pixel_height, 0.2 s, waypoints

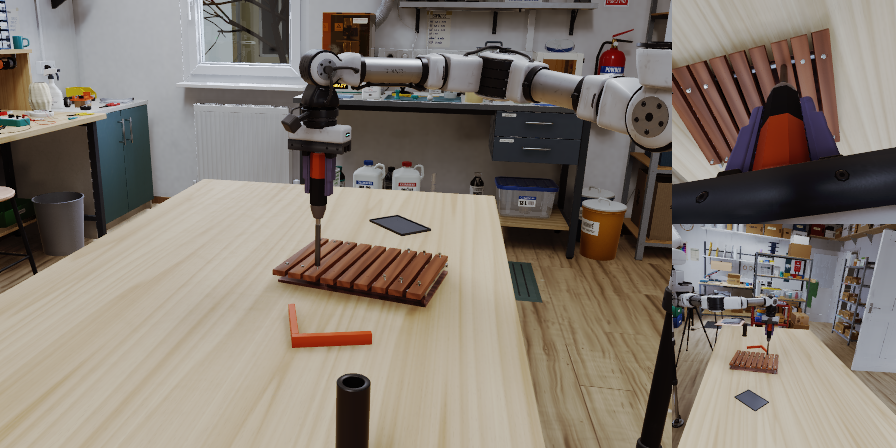R -29 288 1181, -1 100 0, -92 -1 38, 31. Base. Camera 494, 0 29 96, 100 -1 0

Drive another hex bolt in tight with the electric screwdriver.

R318187206499500499469
